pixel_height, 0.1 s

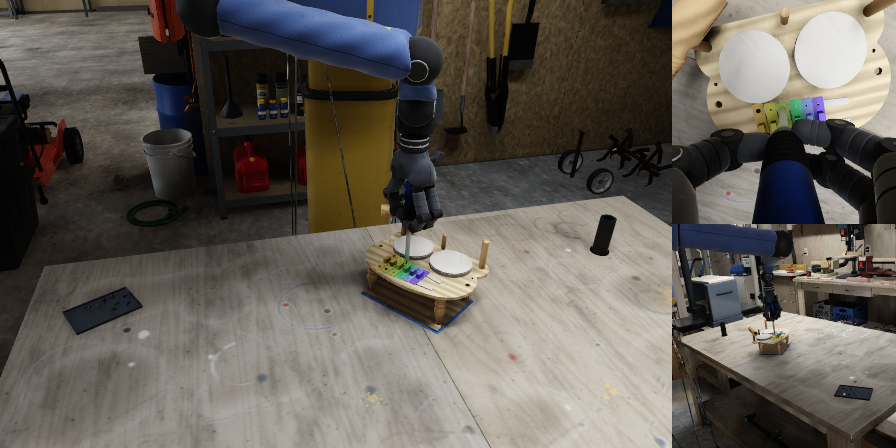R 159 598 1040, 1 100 -2, 54 -2 -84, 11, tips 0 -20 158, 15 15 159, -15 13 159. Base. Camera 793, 0 50 87, 100 0 0

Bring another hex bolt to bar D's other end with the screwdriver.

R408223195500500500489t500515491i500484490m500491495 B500500500
